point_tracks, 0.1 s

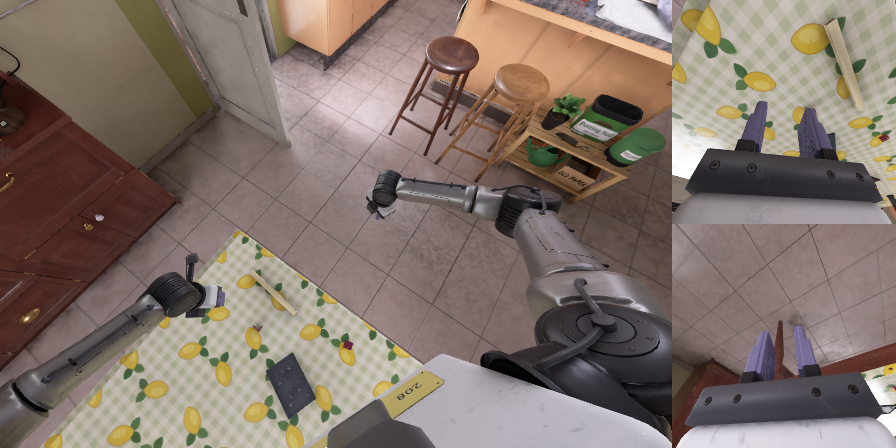R 148 -45 855, 0 36 93, 54 79 -30, 26. L -352 215 683, 0 36 93, 100 -6 2, 40. Base. Camera 873, 0 -36 -93
0: (383.1, 194.5, 0.743)
1: (372.9, 205.3, 0.862)
2: (380.6, 215.3, 0.848)
10: (186.8, 295.2, 0.571)
11: (221.9, 297.8, 0.684)
12: (200.6, 299.2, 0.682)
base: (0.000, 0.000, 0.000)

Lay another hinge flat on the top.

0: (383.1, 194.4, 0.743)
1: (372.9, 205.4, 0.862)
2: (380.6, 215.3, 0.848)
10: (188.2, 294.6, 0.573)
11: (222.8, 298.3, 0.685)
12: (201.5, 300.1, 0.683)
